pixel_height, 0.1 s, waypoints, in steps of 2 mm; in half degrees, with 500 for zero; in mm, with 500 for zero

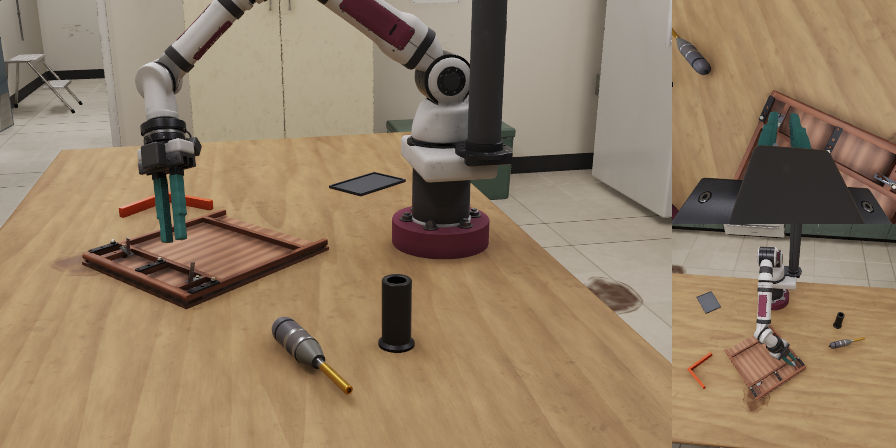R -254 400 1131, 11 88 -47, -89 29 35, 15. Camera 1254, -1 33 95, 100 2 0

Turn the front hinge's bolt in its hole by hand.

R149225423509459527500
